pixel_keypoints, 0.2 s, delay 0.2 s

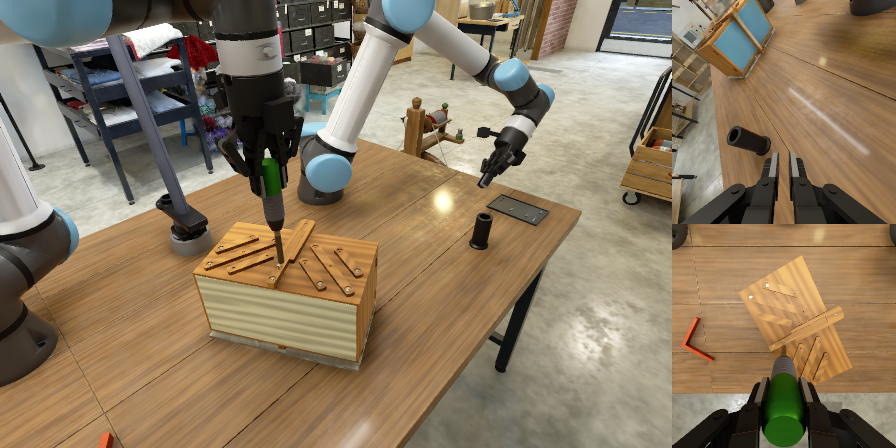R -98 -69 558, 4 82 57, 70 -43 58, 31. L 413 -123 1046, -56 83 -5, -17 -6 98, 10. Camera 619, -3 -82 -57

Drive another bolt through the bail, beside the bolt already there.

R420304500421435505443420494 L683381560658429550667430555
